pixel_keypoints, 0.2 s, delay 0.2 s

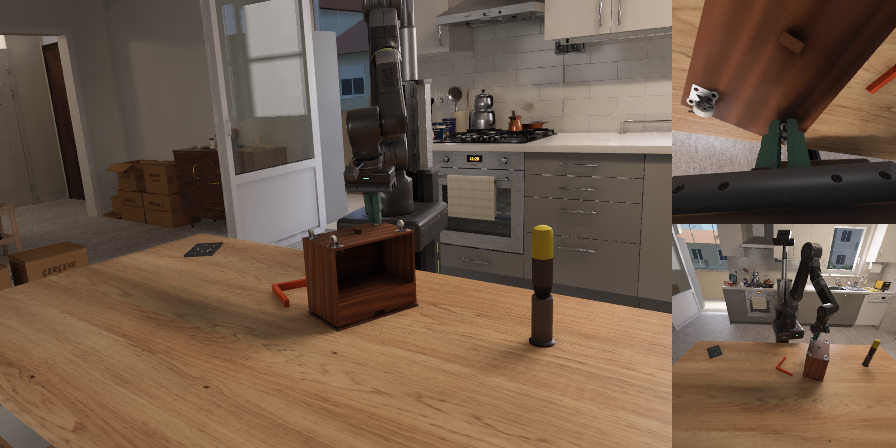R 92 -17 1345, 15 90 40, -92 -3 40, 6. Base. Camera 503, -7 -97 -23

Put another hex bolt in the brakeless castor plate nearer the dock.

R531419501542490502534490500 B500500500
